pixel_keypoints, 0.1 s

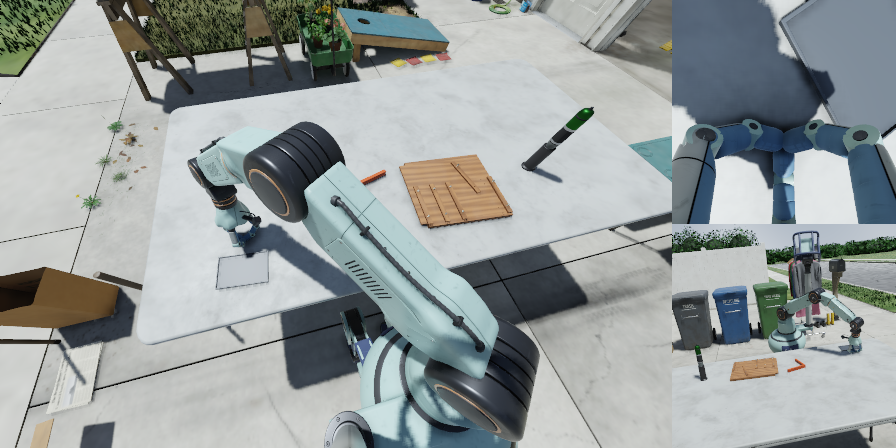R -289 53 705, 3 73 68, -81 42 -41, 0, tips 0 -8 133, 6 3 132, -8 4 132. Base. Head -14 62. Camera 650, 0 -47 -88

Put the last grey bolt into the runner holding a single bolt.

R393480488412520495403527490t500505497i499499500m505496496 E499499
